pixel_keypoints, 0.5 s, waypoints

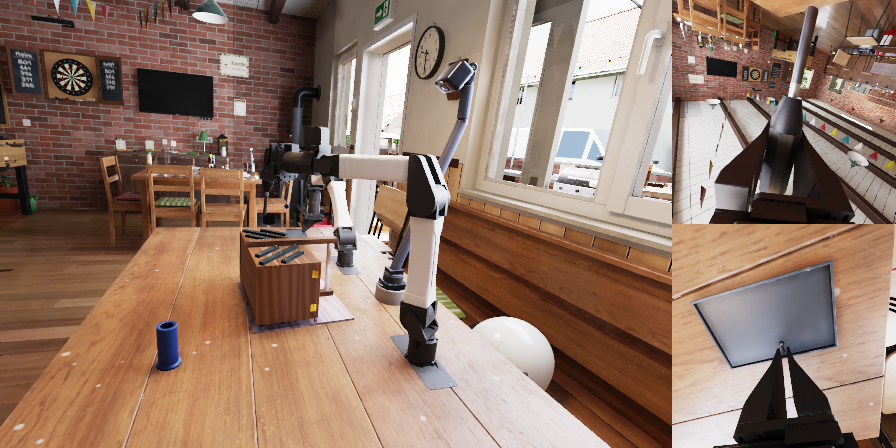R -161 30 1737, -9 96 26, -16 -27 95, 9. L -199 -138 1018, -79 -15 59, -61 16 -78, 34. Camera 483, 7 -97 -24

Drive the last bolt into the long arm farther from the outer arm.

R468474501467511500466508500 L461432500426428505437427496
